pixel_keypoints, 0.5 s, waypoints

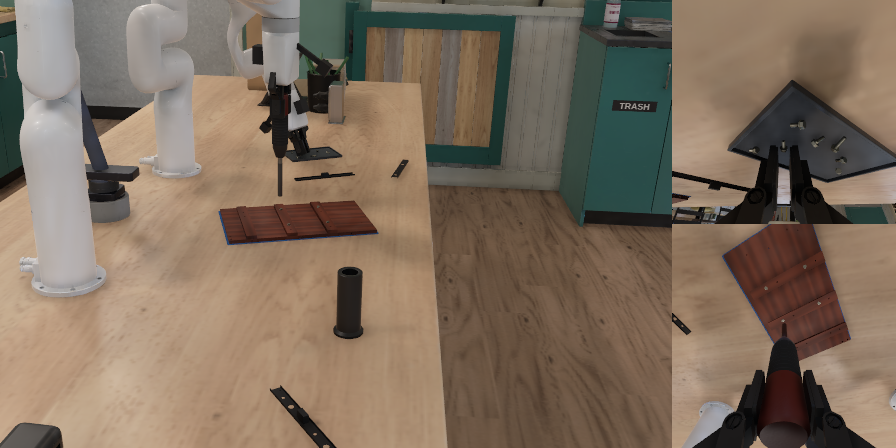R -116 -250 1554, -3 92 38, -23 36 -90, 34. L -97 -218 2071, 33 94 11, 49 -27 83, 10. Camera 593, 2 -93 -37

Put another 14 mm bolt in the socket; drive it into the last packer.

R444232500446318490442321510 L450317498468376500461380497
